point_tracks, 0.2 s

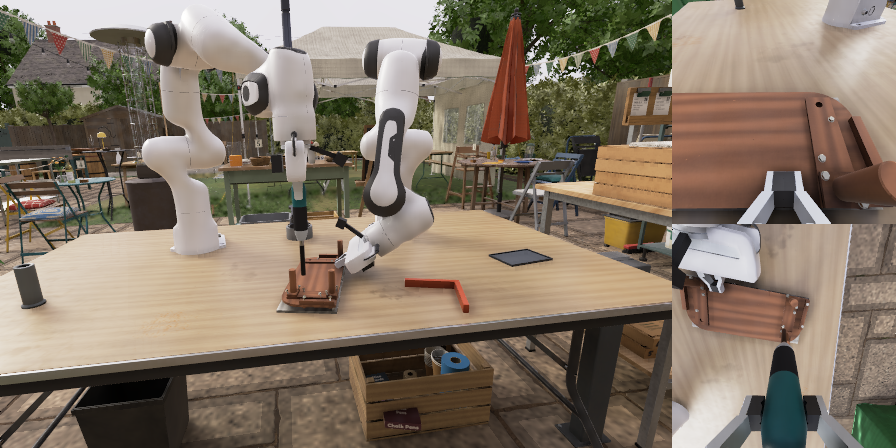R -81 -69 759, 4 97 25, 8 24 -97, 31. L 10 107 973, -83 51 22, 10 -25 96, 0. Camera 380, -3 -97 -25
0: (294.1, 133.9, 0.730)
1: (297.9, 189.3, 0.784)
2: (297.4, 192.9, 0.735)
10: (375.7, 240.0, 0.947)
11: (339.0, 260.3, 0.982)
12: (338.3, 262.9, 0.963)

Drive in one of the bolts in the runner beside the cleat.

0: (293.8, 136.4, 0.731)
1: (297.6, 191.8, 0.781)
2: (297.2, 194.9, 0.741)
10: (375.4, 241.6, 0.950)
11: (339.0, 262.1, 0.986)
12: (338.3, 264.7, 0.966)
